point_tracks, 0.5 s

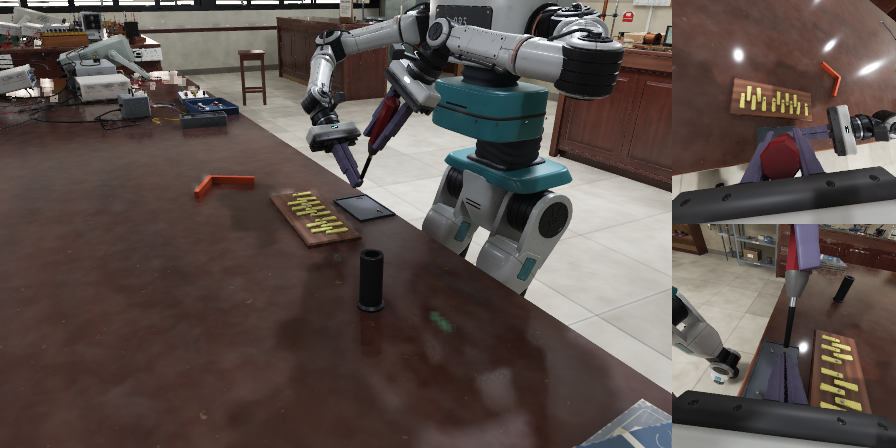R 50 -104 1271, 40 84 -36, -86 21 -47, 2. L 86 -190 1150, -50 67 54, -45 -74 50, 33. Base. Camera 489, 0 -91 -40
0: (335.6, 141.9, 1.314)
1: (359.0, 179.6, 1.276)
2: (351.6, 181.1, 1.266)
10: (404.9, 93.2, 1.085)
11: (368.0, 129.2, 1.164)
12: (379.8, 145.1, 1.137)
base: (0.000, 0.000, 0.000)

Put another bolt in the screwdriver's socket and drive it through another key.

0: (335.7, 141.9, 1.315)
1: (358.8, 179.6, 1.276)
2: (351.9, 181.0, 1.266)
10: (403.4, 95.0, 1.090)
11: (370.3, 135.6, 1.161)
12: (374.7, 141.6, 1.151)
